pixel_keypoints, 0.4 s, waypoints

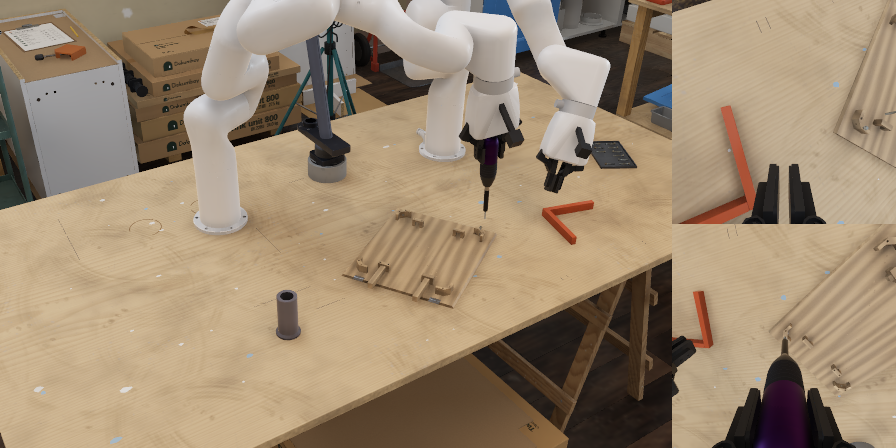R 314 -155 1596, 8 75 66, -94 27 -20, 35. L 486 -96 1743, -27 95 17, -96 -24 -16, 7. Camera 983, 0 -84 -54

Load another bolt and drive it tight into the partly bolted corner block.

R660311533658388522650391526 L762340522739413525749417532
